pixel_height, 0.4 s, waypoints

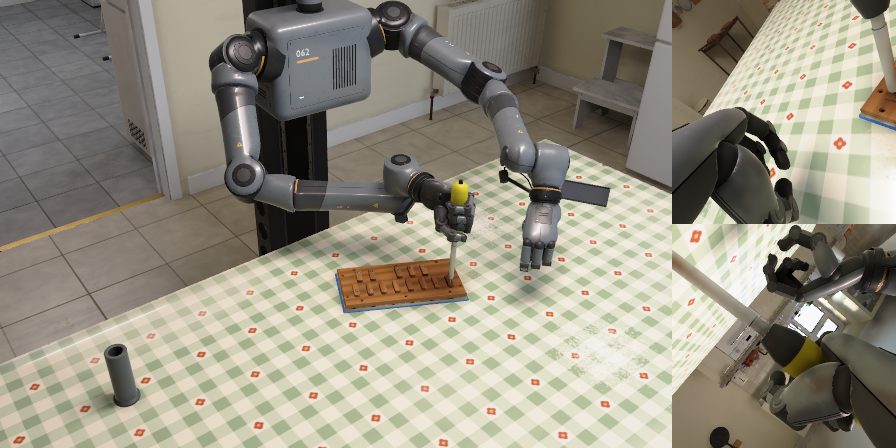R 225 756 1121, -3 3 -100, 100 2 -2, 0, tips 38 58 105, 24 37 70, 6 36 70, -13 33 63. L 390 882 1179, 0 100 0, 22 0 98, 1, tips 18 -34 107, 25 -59 109, 6 -44 75, -13 -41 66. Base. Camera 950, -1 55 84, 100 2 0

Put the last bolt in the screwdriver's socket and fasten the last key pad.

R458233190500500500500t499504498i498508486m503510488r502511490 L527264069t500500500i501500500m500500500r500500499 B500500500
